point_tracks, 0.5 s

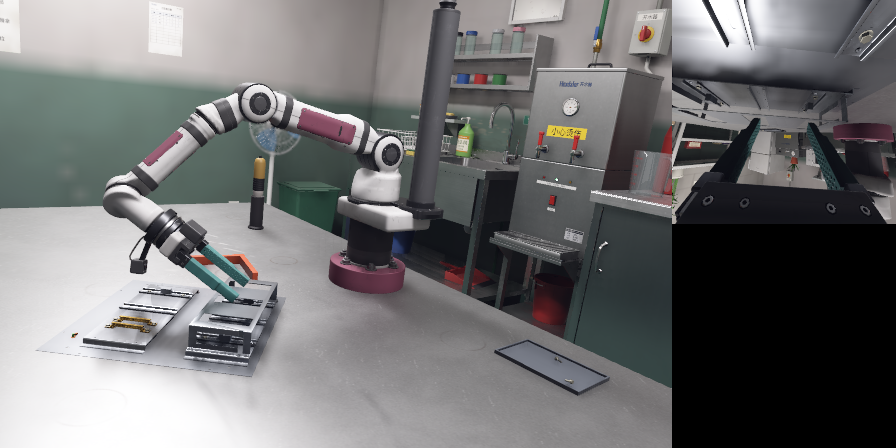R -173 109 896, 77 64 9, 6 -22 97, 68. Camera 376, 10 -97 -22
0: (180.4, 242.0, 0.885)
1: (228.6, 294.7, 0.853)
2: (241.4, 277.4, 0.939)

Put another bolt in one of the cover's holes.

0: (182.9, 220.4, 0.862)
1: (239.5, 268.9, 0.841)
2: (237.8, 262.5, 0.928)
